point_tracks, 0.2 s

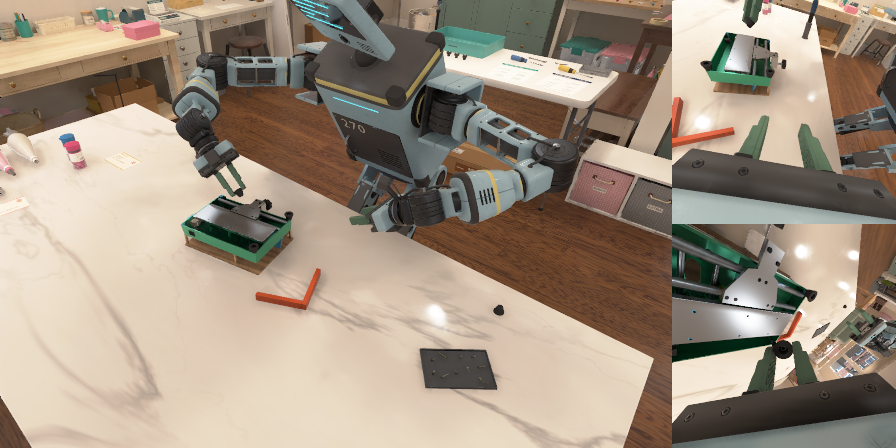R -270 -96 1206, 56 83 0, 83 -56 -2, 24. L 64 -20 1133, -66 7 75, 65 -46 61, 42. Base. Camera 827, 1 -80 -60
0: (210.6, 151.2, 1.206)
1: (228.8, 192.3, 1.206)
2: (242.2, 183.2, 1.205)
10: (395.6, 210.8, 1.042)
11: (367.3, 209.6, 1.152)
12: (352.3, 220.5, 1.114)
base: (0.000, 0.000, 0.000)

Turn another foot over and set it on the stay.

0: (203.9, 151.0, 1.190)
1: (222.9, 192.4, 1.203)
2: (229.5, 188.9, 1.207)
10: (412.3, 215.7, 1.029)
11: (385.0, 219.7, 1.142)
12: (370.3, 230.8, 1.104)
